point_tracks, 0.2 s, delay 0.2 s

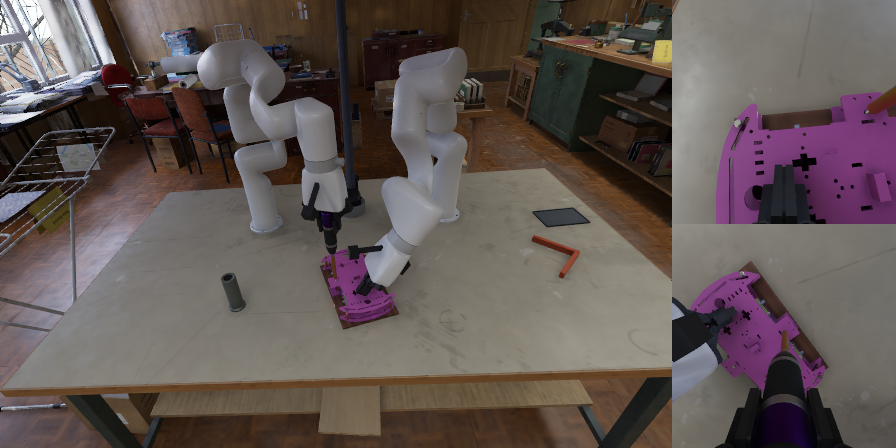R -17 -5 869, 9 83 55, -93 -12 35, 31. L 77 163 905, -51 76 40, -17 -54 82, 0. Camera 724, -8 -83 -55
0: (322.5, 177.5, 0.804)
1: (337.6, 222.3, 0.860)
2: (318.6, 219.8, 0.878)
10: (391.5, 252.3, 0.858)
11: (363.8, 283.2, 0.914)
12: (365.6, 288.6, 0.897)

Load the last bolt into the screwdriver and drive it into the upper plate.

0: (322.0, 178.8, 0.803)
1: (331.3, 222.7, 0.865)
2: (323.9, 221.7, 0.872)
